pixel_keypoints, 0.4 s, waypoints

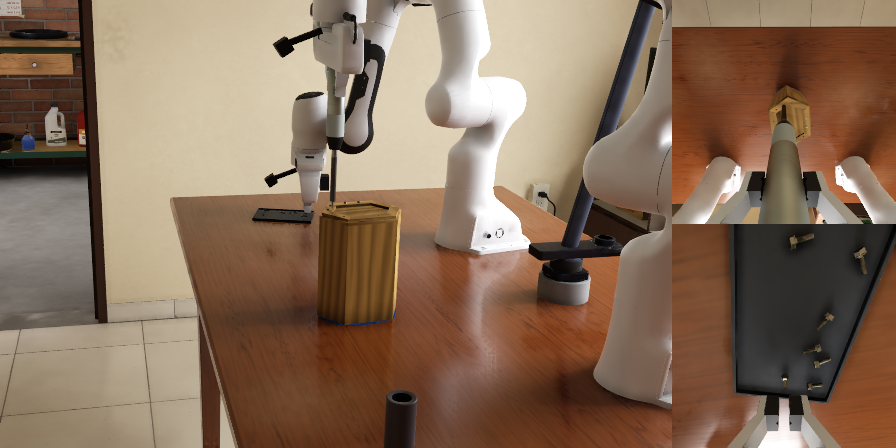R -72 -45 2179, -3 95 30, -8 -30 95, 8. L 0 -231 1456, -4 96 29, -25 -29 92, 31. Camera 626, 3 -96 -29

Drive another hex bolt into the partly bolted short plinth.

R472405500470476499471471502 L502186500497292497502297503
